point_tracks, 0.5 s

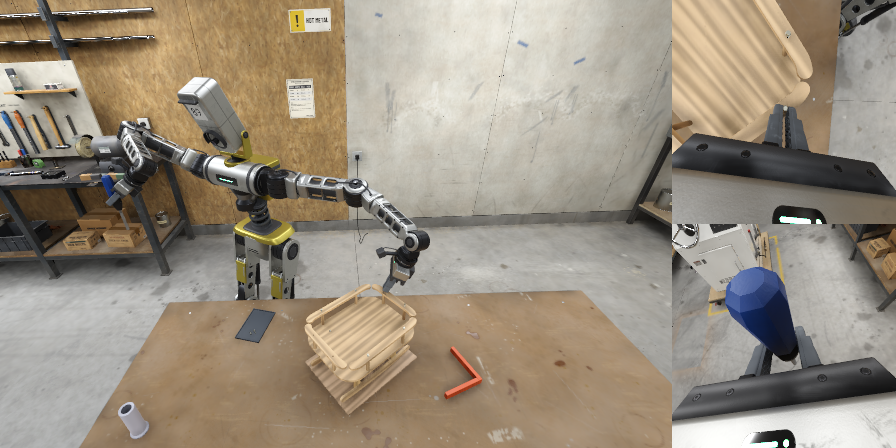R -844 -92 1214, -77 55 31, -2 -51 86, 32. L 170 212 1073, -35 77 54, 17 -51 84, 6. Base. Camera 944, -4 -86 -51
0: (130.9, 180.0, 1.177)
1: (108.6, 201.9, 1.192)
2: (116.6, 195.9, 1.236)
10: (402.2, 260.8, 1.009)
11: (385.9, 283.4, 1.084)
12: (385.6, 288.7, 1.062)
base: (0.000, 0.000, 0.000)

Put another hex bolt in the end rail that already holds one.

0: (130.9, 179.8, 1.177)
1: (109.5, 201.1, 1.196)
2: (115.9, 196.2, 1.232)
10: (402.2, 260.8, 1.009)
11: (386.1, 281.9, 1.091)
12: (385.6, 290.2, 1.056)
